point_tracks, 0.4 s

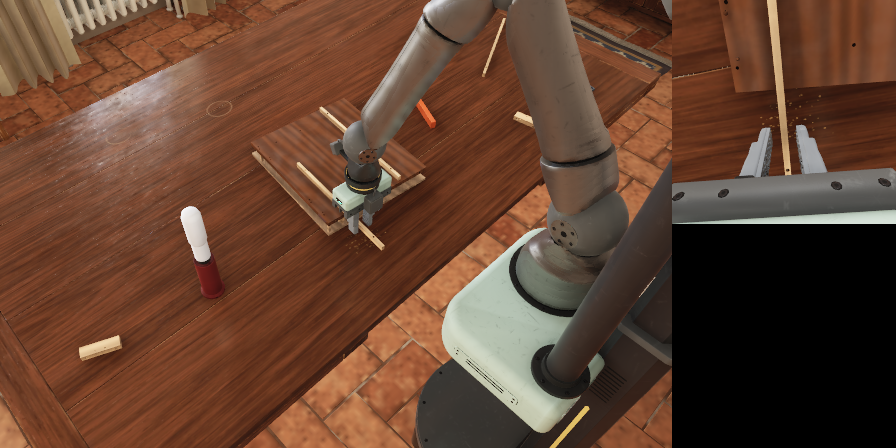R 50 -2 1174, 0 63 77, 79 -47 38, 26. Base. Camera 963, 0 -63 -77
0: (361.6, 181.8, 1.081)
1: (350.8, 227.3, 1.165)
2: (368.2, 216.8, 1.183)
base: (0.000, 0.000, 0.000)

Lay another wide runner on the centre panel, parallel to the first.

0: (361.7, 181.8, 1.081)
1: (355.8, 224.3, 1.170)
2: (363.3, 219.7, 1.178)
